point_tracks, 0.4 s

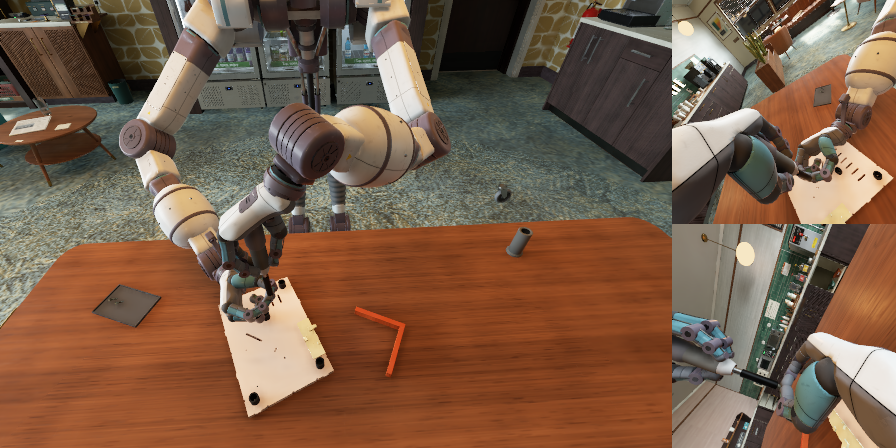R -133 162 652, 95 -3 -31, -19 72 -67, 0, tips 24 51 133, 28 65 135, 9 54 86. L -139 70 564, 8 77 64, 95 -26 19, 18, tips 21 -38 152, 35 -80 154, 9 -74 155. Base. Camera 1487, -2 -73 -68
0: (226.7, 295.5, 0.689)
1: (275.0, 293.9, 0.659)
2: (271.9, 302.1, 0.646)
3: (0.024, 0.051, 0.133)
4: (0.028, 0.065, 0.135)
5: (0.009, 0.054, 0.086)
10: (242.8, 209.4, 0.488)
11: (270.8, 257.5, 0.568)
12: (250.5, 263.3, 0.561)
13: (0.021, -0.038, 0.152)
14: (0.035, -0.080, 0.154)
15: (0.009, -0.074, 0.155)
base: (0.000, 0.000, 0.000)

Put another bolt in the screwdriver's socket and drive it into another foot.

0: (226.8, 295.3, 0.689)
1: (275.0, 293.7, 0.659)
2: (272.0, 301.9, 0.646)
3: (0.025, 0.054, 0.132)
4: (0.028, 0.063, 0.134)
10: (243.4, 210.4, 0.490)
11: (267.3, 259.3, 0.569)
12: (255.0, 262.8, 0.564)
13: (0.027, -0.070, 0.139)
14: (0.030, -0.057, 0.145)
15: (0.008, -0.068, 0.153)
